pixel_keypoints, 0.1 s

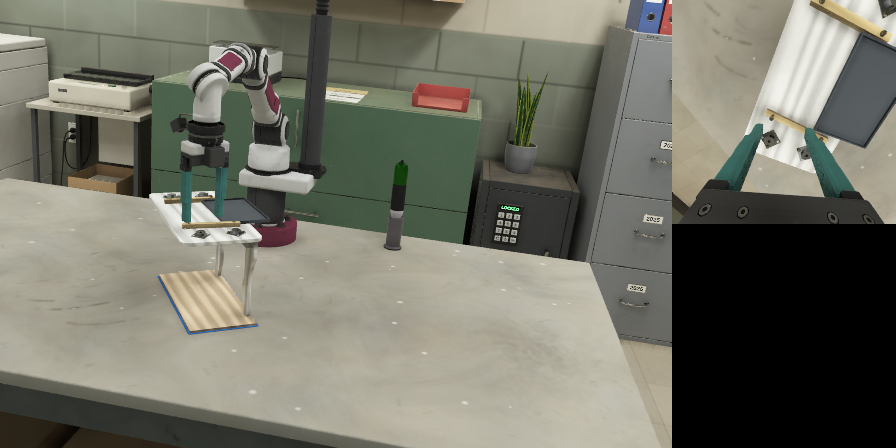R -251 -21 1389, -9 94 32, 73 -15 66, 60. Camera 669, 9 -94 -32

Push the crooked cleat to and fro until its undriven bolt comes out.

R381383528361477530398470525
